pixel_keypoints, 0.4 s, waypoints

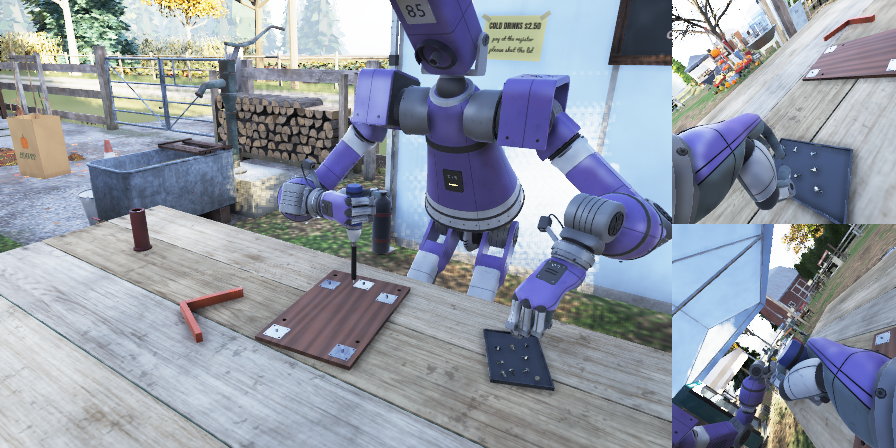R 102 -47 962, 100 -5 0, 2 32 -95, 0, tips 35 65 102, 20 38 67, 5 37 67, -10 34 61. L 323 187 776, 0 93 36, 84 -20 51, 4, tips 17 -33 106, 18 -61 108, 6 -43 74, -10 -40 66. Base. Camera 498, 0 -94 -35

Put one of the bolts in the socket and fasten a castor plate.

R493471503550465503551469503t499503498i501507491m500506491r499510493 L700569500694661500685668500t500500500i500500500r500500500 B500500500
